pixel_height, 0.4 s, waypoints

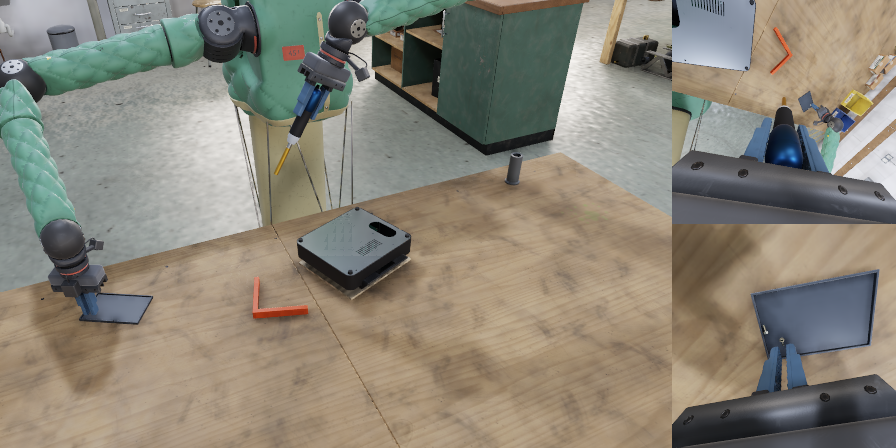R -613 886 943, 0 100 0, 100 0 -5, 9. L -79 473 1129, -48 86 -20, -61 -48 -63, 35. Camera 913, -1 57 82, 100 2 0

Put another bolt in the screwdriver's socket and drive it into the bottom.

R090310019500500500501 L305110441500500500465
